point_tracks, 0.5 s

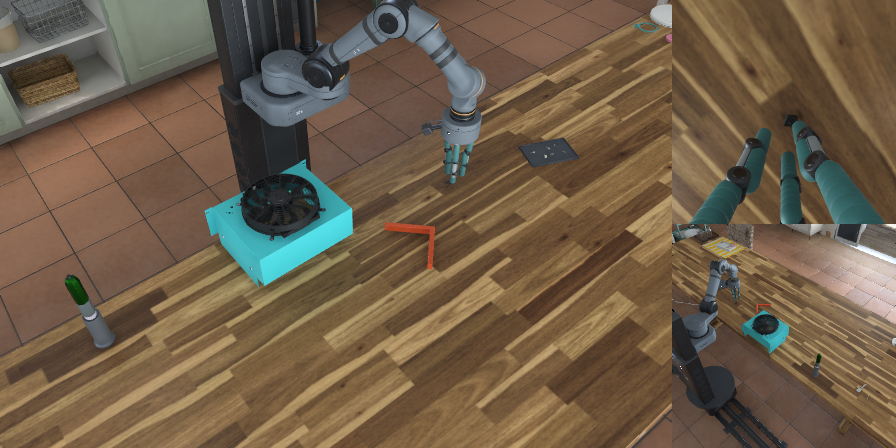R 332 -143 1713, 4 69 72, -69 -50 52, 30. Base. Camera 1205, -4 -69 -72
0: (457.9, 138.0, 1.626)
1: (460.5, 176.1, 1.700)
2: (446.4, 167.9, 1.726)
base: (0.000, 0.000, 0.000)

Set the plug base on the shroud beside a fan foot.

0: (454.4, 141.2, 1.634)
1: (456.9, 179.1, 1.707)
2: (443.5, 170.6, 1.734)
